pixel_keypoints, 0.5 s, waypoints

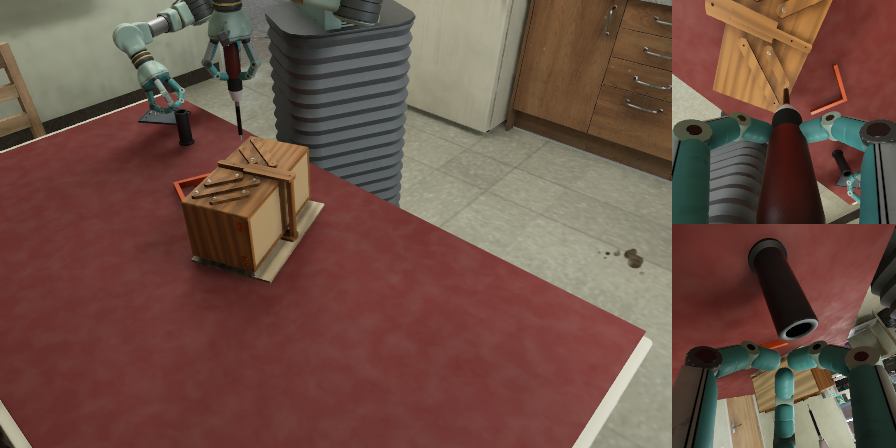R -476 -337 1610, 52 84 12, 82 -46 -35, 9, tips 0 -13 133, 11 6 132, -11 7 132. L -223 -325 1215, 0 80 60, -85 31 -42, 25, tips 0 23 132, 18 -9 132, -17 -8 132. Base. Camera 835, -1 -79 -61

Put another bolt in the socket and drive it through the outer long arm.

R306265528317325544328318550t500500500i501501500m500500500 L394206503395289505408285500t500485489i481513482m514509490 B500500500
